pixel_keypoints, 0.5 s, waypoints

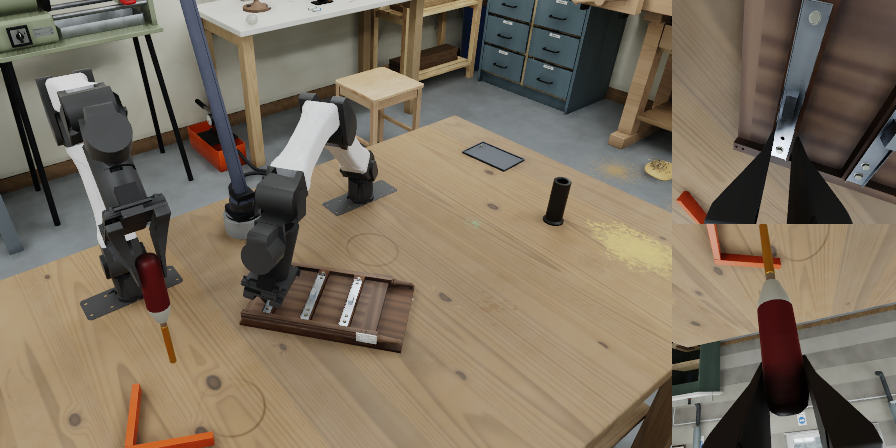R -268 73 815, 39 92 -9, 84 -32 43, 35. L -123 145 1092, -22 85 48, 95 29 -9, 19. Camera 782, -2 -82 -58

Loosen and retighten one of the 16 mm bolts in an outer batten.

R286461500298583501331565499 L447533500444614500427606500
